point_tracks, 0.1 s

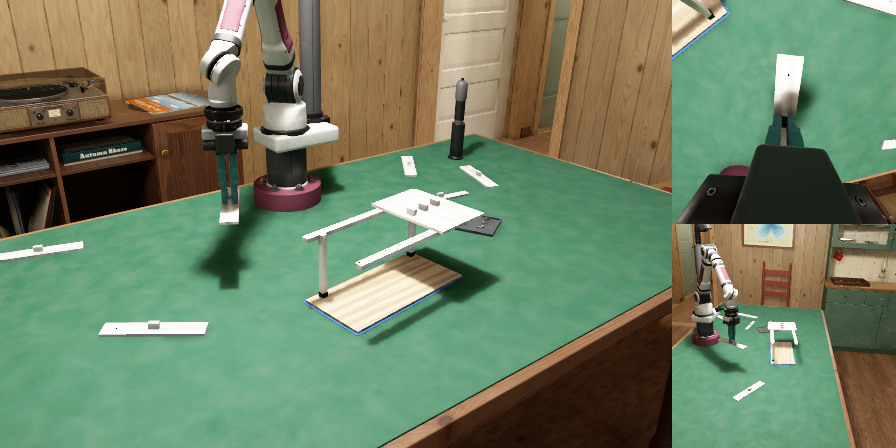R -203 -52 1143, -1 91 42, -99 5 -12, 7. Camera 570, 0 -91 -41
0: (224.4, 134.5, 1.093)
1: (235.9, 195.2, 1.144)
2: (221.7, 195.8, 1.141)

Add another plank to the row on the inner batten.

0: (246.8, 130.1, 1.066)
1: (256.6, 192.1, 1.118)
2: (246.0, 193.5, 1.113)
